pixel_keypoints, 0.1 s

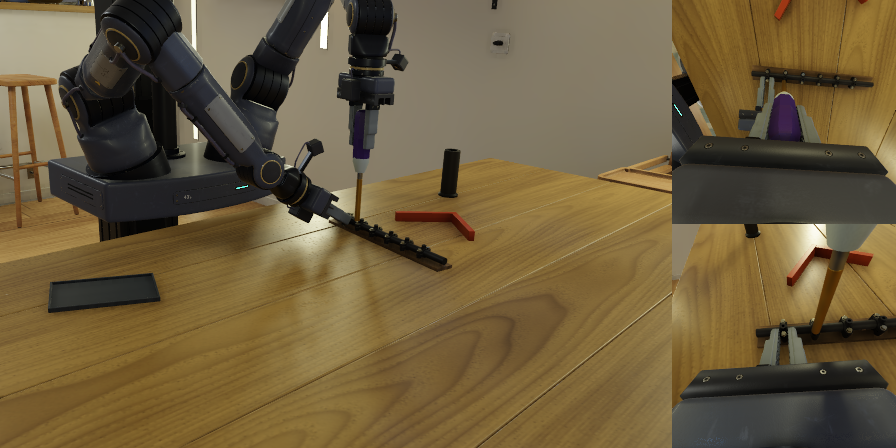R 11 -15 1292, 65 38 65, 60 27 -75, 11. L 48 -157 1214, -6 95 30, 60 27 -75, 31. Base. Camera 397, 5 -95 -30

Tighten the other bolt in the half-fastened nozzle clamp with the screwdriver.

R463452501501487499508491502 L529281501527379511521377491 B500500500
